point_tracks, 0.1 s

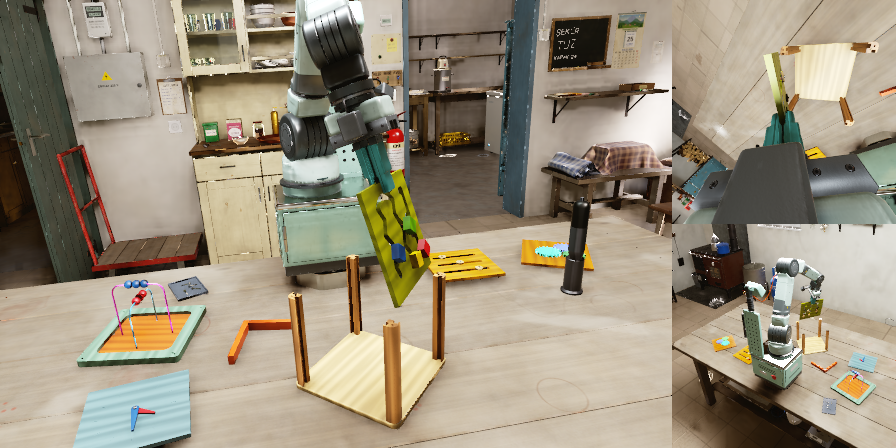R 70 -59 691, 33 93 15, -84 21 51, 7. Camera 536, -6 -94 -33
0: (355.5, 106.9, 0.672)
1: (388.9, 181.6, 0.684)
2: (373.3, 186.0, 0.697)

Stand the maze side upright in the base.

0: (348.1, 119.6, 0.705)
1: (383.4, 189.0, 0.705)
2: (373.2, 193.2, 0.717)
